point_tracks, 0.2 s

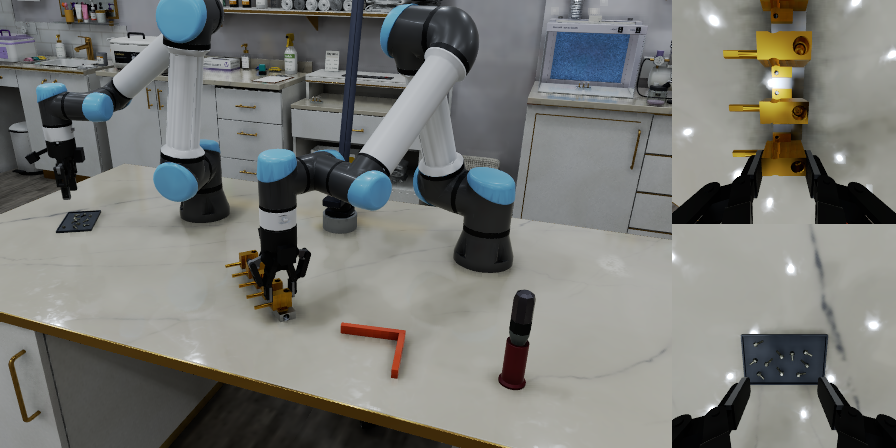R -769 -101 1667, -1 92 39, -18 -39 90, 71. L -118 137 1227, -1 92 39, 90 -17 41, 42. Camera 674, 1 -92 -39
0: (60.9, 147.8, 1.620)
1: (64.6, 193.5, 1.626)
2: (72.1, 183.1, 1.709)
10: (277.7, 236.3, 1.180)
11: (293.0, 284.6, 1.240)
12: (265.5, 290.8, 1.214)

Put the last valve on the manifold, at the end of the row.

0: (60.8, 147.8, 1.620)
1: (64.5, 193.5, 1.626)
2: (72.0, 183.1, 1.708)
10: (277.9, 237.7, 1.182)
11: (291.0, 286.4, 1.240)
12: (267.8, 291.7, 1.218)
